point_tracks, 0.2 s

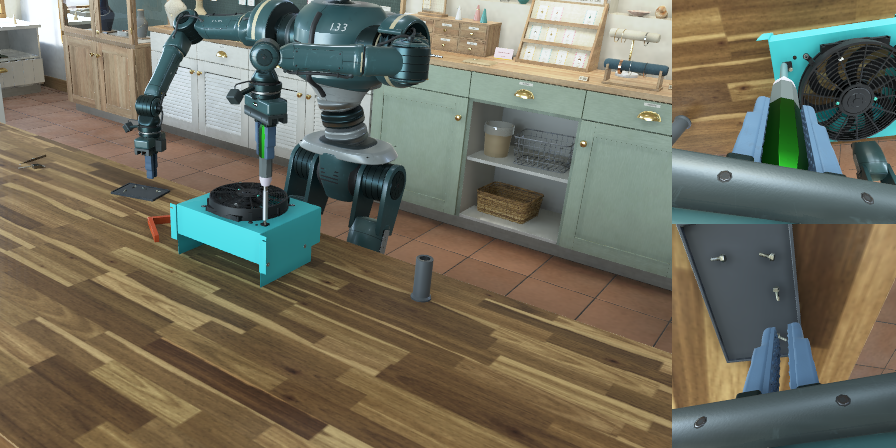R -561 -153 2173, -5 92 38, 25 -36 90, 10. L -154 -159 1560, -4 92 39, -55 -35 76, 27. Base. Camera 770, 5 -92 -38
0: (149.1, 134.4, 2.127)
1: (148.6, 174.1, 2.160)
2: (153.2, 171.3, 2.186)
10: (264.5, 95.9, 1.514)
11: (259.4, 147.3, 1.578)
12: (269.5, 153.1, 1.543)
base: (0.000, 0.000, 0.000)

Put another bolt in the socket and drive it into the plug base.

0: (149.1, 134.4, 2.128)
1: (148.6, 174.1, 2.160)
2: (153.3, 171.3, 2.186)
10: (264.3, 96.1, 1.514)
11: (262.0, 149.2, 1.569)
12: (266.3, 151.6, 1.553)
